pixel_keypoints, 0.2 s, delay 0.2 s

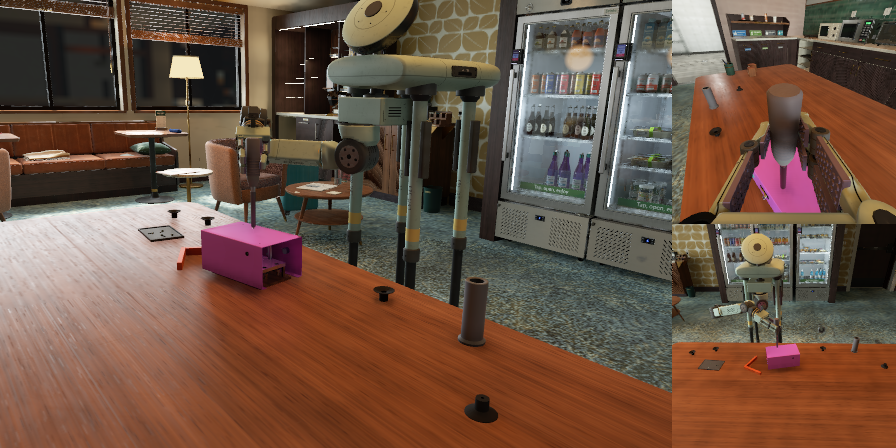R -193 -143 1226, 12 56 -82, -99 0 -15, 31. Base. Camera 419, 2 -97 -24

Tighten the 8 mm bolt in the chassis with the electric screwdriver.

R417375501421409499412409503 B500500500
